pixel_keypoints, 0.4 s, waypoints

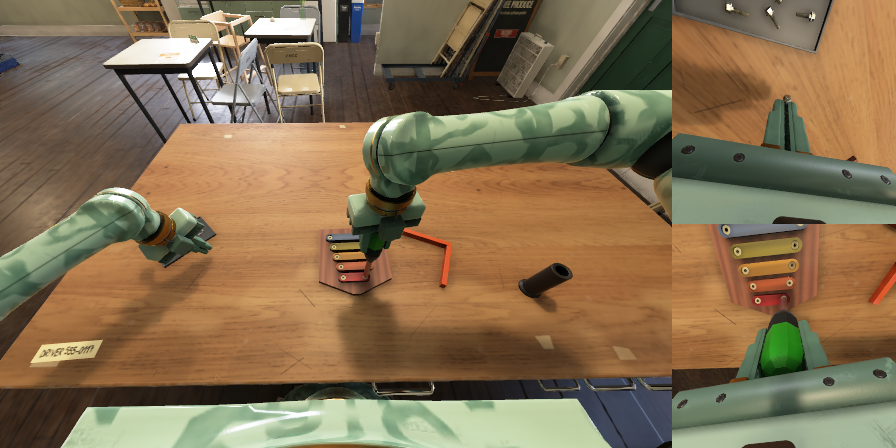R 75 38 434, -2 61 79, 98 -14 13, 34. L -334 60 569, 17 36 92, 64 -74 17, 3. Base. Camera 544, 0 -60 -80

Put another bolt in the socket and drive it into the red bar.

R550469506533532512543529501 L361536462406539470401543481
